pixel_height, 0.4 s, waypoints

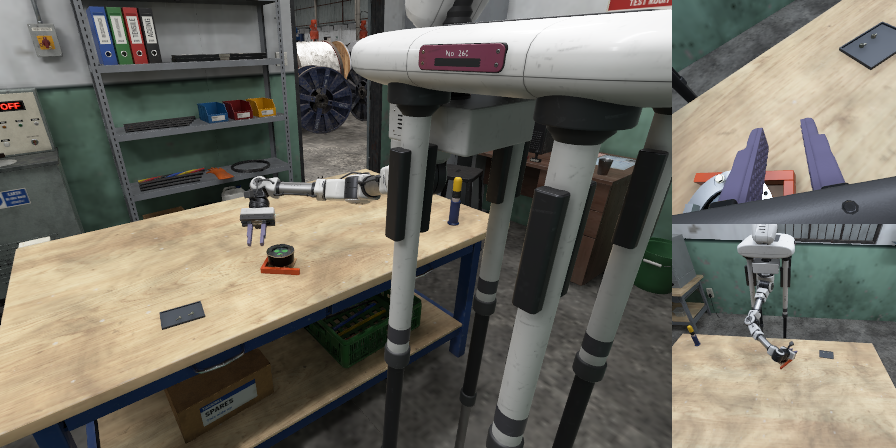R -273 563 1091, 2 53 -85, -100 0 -3, 29. Base. Camera 678, -1 42 91, 100 2 0

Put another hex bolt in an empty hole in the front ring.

R247243121533472506505
